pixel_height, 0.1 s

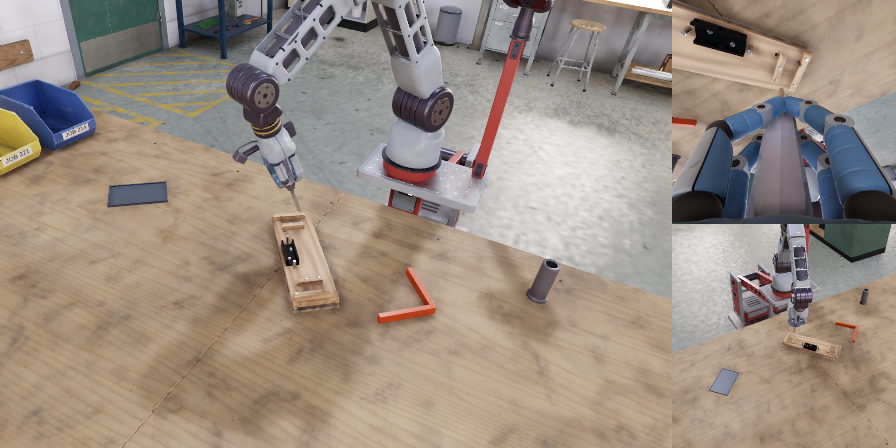R -58 586 951, 27 93 27, -57 -8 82, 0, tips 20 -4 142, 18 5 146, -18 2 145, -18 -8 147. Base. Camera 764, 5 59 80, 100 -9 0

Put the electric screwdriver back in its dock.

R307178188497489501500t498517489i500464473m500464473r500540471 B500500500
